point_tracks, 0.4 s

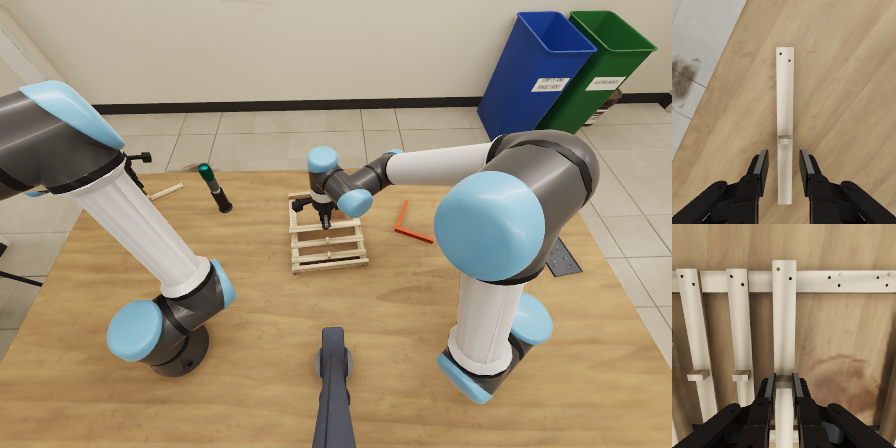R -36 -8 943, -1 54 84, -13 -84 53, 17. L -691 -129 1004, 1 53 85, 55 70 -45, 34. Camera 850, 0 -53 -85
0: (323.0, 198.2, 0.842)
1: (324.6, 225.2, 0.933)
2: (323.5, 216.0, 0.953)
10: (115.4, 161.8, 0.903)
11: (139.8, 191.3, 0.992)
12: (136.0, 181.3, 1.016)

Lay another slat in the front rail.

0: (323.0, 198.2, 0.842)
1: (324.4, 223.1, 0.938)
2: (323.7, 218.0, 0.949)
10: (119.4, 165.6, 0.916)
11: (143.1, 194.3, 1.006)
12: (139.3, 184.4, 1.030)
